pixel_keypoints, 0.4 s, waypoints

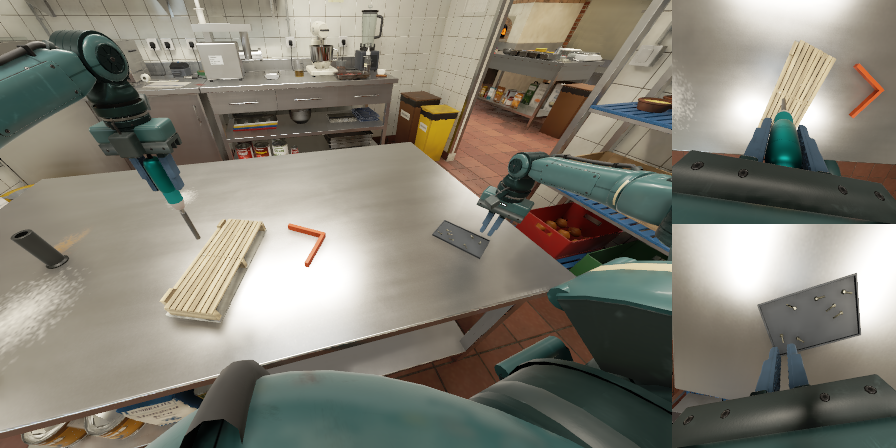R 452 17 668, -1 75 67, -69 -49 54, 11. L -349 -84 461, 0 74 68, 100 -6 7, 35. Base. Head -21 42. Camera 519, 0 -74 -67

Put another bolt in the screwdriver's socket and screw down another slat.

R671457500656511499645503500 L295347498336437496326438501 B500500500
